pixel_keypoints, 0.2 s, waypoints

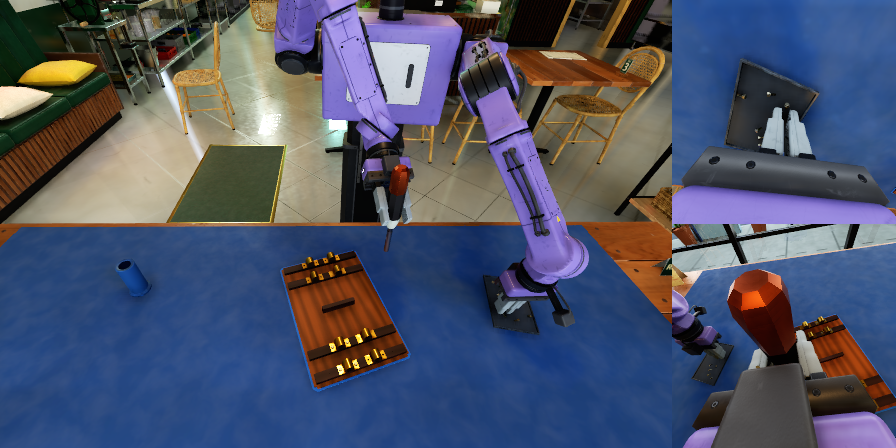R 119 -14 616, 14 94 -30, -99 10 -14, 35. L 388 189 714, -3 65 76, -100 1 -5, 9. Base. Camera 634, 2 -74 -68

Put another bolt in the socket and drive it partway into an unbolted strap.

R547408500569486499547489501 L692582504658622503673621504
